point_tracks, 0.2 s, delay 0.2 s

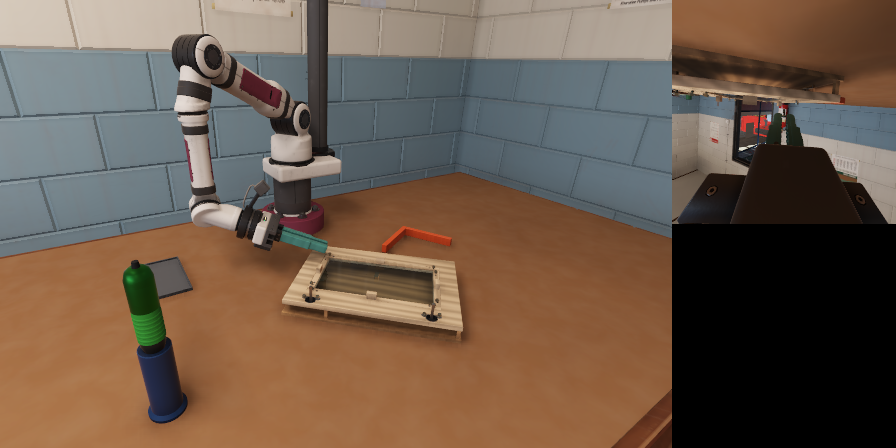R -31 46 784, 94 30 16, -2 -41 91, 6. Camera 426, 2 -91 -40
0: (265.0, 227.6, 0.765)
1: (320.1, 247.7, 0.772)
2: (320.3, 242.0, 0.795)

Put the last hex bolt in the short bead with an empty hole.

0: (266.1, 232.7, 0.771)
1: (320.8, 251.8, 0.780)
2: (321.0, 247.2, 0.798)
